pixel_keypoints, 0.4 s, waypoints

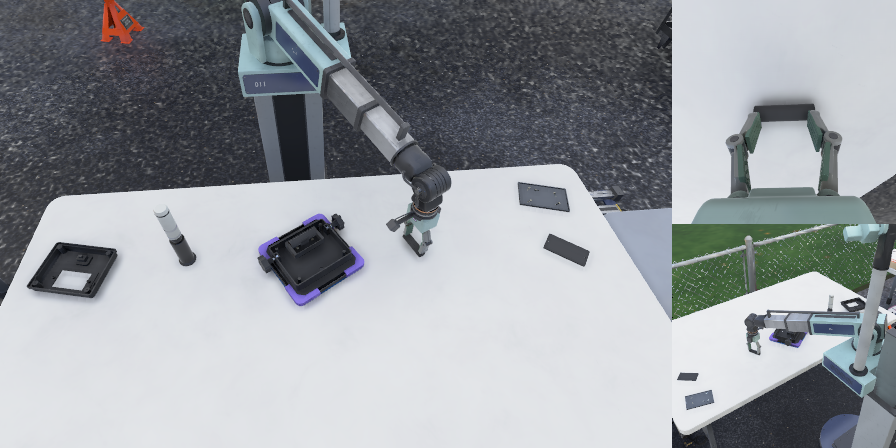R 225 44 1119, 0 61 79, -48 -69 53, 60. Base. Camera 949, 0 -61 -79

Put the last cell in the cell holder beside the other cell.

R581486497581539499566512495
